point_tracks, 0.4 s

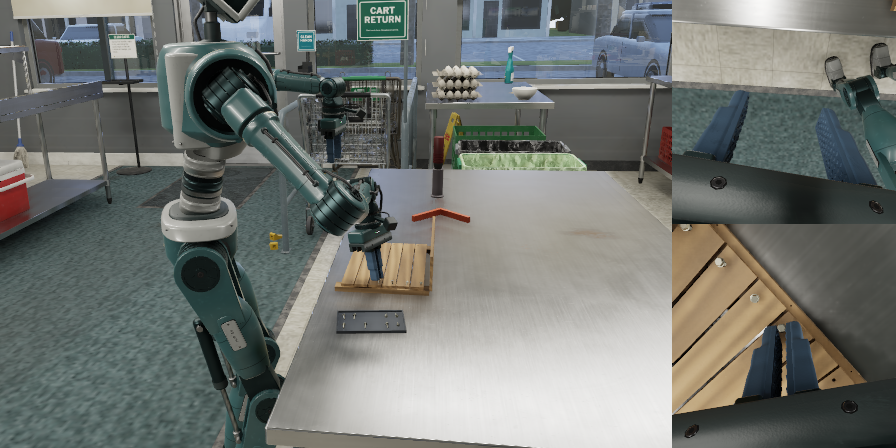R 99 123 1495, 18 97 19, -64 26 -73, 6. L -5 -207 1890, 2 95 31, -31 30 -90, 56. Base. Camera 631, -2 -95 -32
0: (367.4, 225.8, 1.473)
1: (378.9, 271.8, 1.505)
2: (372.5, 275.2, 1.486)
10: (332.4, 116.3, 1.852)
11: (329.3, 158.2, 1.855)
12: (337.0, 153.1, 1.924)
base: (0.000, 0.000, 0.000)

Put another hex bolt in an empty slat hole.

0: (367.3, 226.9, 1.474)
1: (379.1, 273.4, 1.501)
2: (374.3, 276.0, 1.486)
10: (332.6, 116.2, 1.852)
11: (329.5, 158.1, 1.855)
12: (337.1, 153.0, 1.924)
